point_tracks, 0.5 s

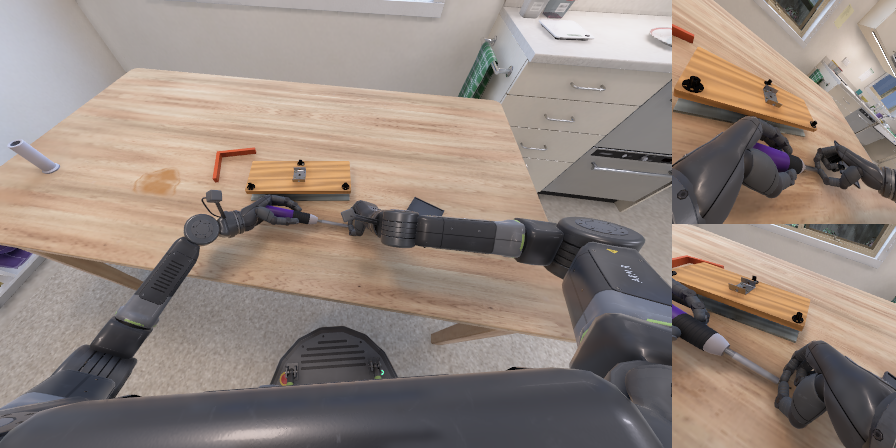R 41 9 656, -38 48 79, 2 -85 53, 0, tips 18 39 106, 20 52 108, 6 44 67, -10 41 60, -22 41 54. L -110 -25 611, 95 24 20, -4 73 -68, 22, tips 14 -27 124, 23 -62 125, 6 -65 125, -11 -43 57, -22 -41 51. Base. Head -3 53. Camera 558, 1 -53 -85
0: (369.8, 203.5, 0.561)
1: (349.0, 229.1, 0.651)
2: (349.0, 223.2, 0.662)
3: (0.018, 0.039, 0.106)
4: (0.020, 0.052, 0.108)
5: (0.006, 0.044, 0.067)
6: (-0.010, 0.041, 0.060)
7: (-0.022, 0.041, 0.054)
10: (248.7, 202.5, 0.587)
11: (293.0, 219.5, 0.597)
12: (295.6, 208.5, 0.625)
13: (0.014, -0.027, 0.124)
14: (0.023, -0.062, 0.125)
15: (0.006, -0.065, 0.125)
16: (-0.011, -0.043, 0.057)
17: (-0.022, -0.041, 0.051)
base: (0.000, 0.000, 0.000)
head: (-0.059, 0.922)

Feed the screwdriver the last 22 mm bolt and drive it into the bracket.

0: (377.7, 203.7, 0.562)
1: (355.9, 229.3, 0.652)
2: (355.7, 223.3, 0.662)
3: (0.018, 0.041, 0.105)
4: (0.020, 0.049, 0.106)
5: (0.006, 0.044, 0.070)
6: (-0.010, 0.041, 0.061)
7: (-0.021, 0.040, 0.056)
10: (248.4, 202.3, 0.586)
11: (293.2, 217.3, 0.602)
12: (294.8, 210.2, 0.620)
13: (0.015, -0.050, 0.116)
14: (0.022, -0.052, 0.121)
15: (0.006, -0.055, 0.121)
16: (-0.010, -0.043, 0.056)
17: (-0.021, -0.041, 0.052)
